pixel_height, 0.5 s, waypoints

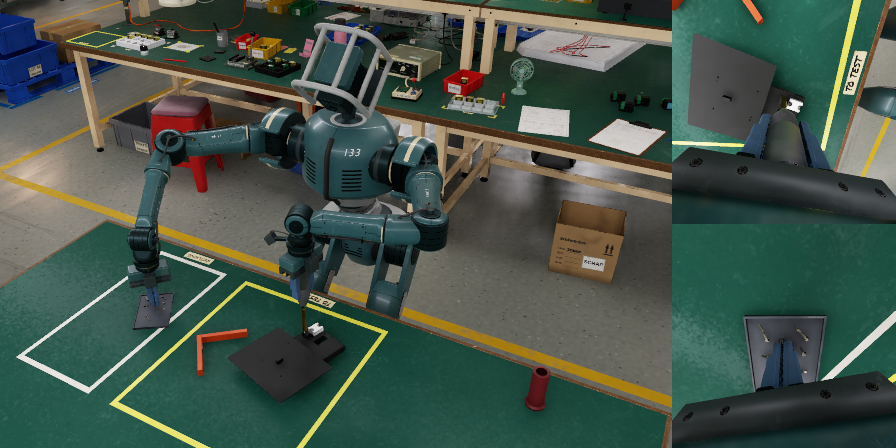R -525 1187 1488, 0 100 0, 95 0 32, 2. L -92 1030 1329, 0 100 1, 63 0 77, 37. Base. Camera 1202, 0 53 85, 100 1 0

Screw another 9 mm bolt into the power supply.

R154299015500500500498 L302291167500500500463 B500500500
